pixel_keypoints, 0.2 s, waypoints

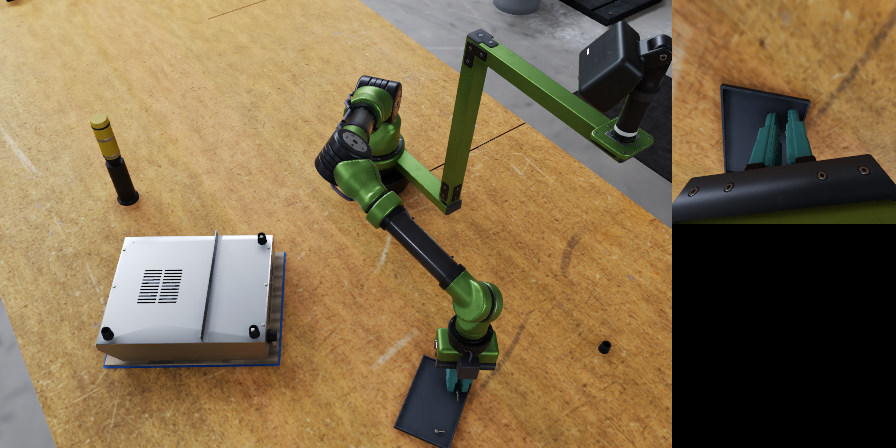R 211 273 1060, 0 72 69, 100 3 -3, 13. Camera 997, -1 -66 -75

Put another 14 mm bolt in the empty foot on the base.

R630673501614733500626733501
